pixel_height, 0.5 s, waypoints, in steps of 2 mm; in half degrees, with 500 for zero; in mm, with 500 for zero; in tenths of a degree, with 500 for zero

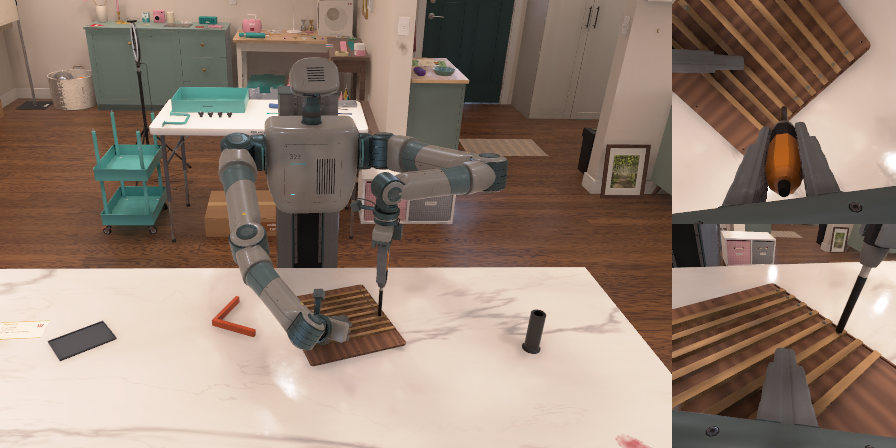R 46 985 1355, 36 46 81, 91 0 -41, 0. L 149 862 1398, 0 100 0, 24 -1 97, 27. Base. Camera 1775, 1 45 89, 100 -3 0

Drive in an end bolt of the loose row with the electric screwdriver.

R342320393499500501500 L313260465500500501490 B500500500
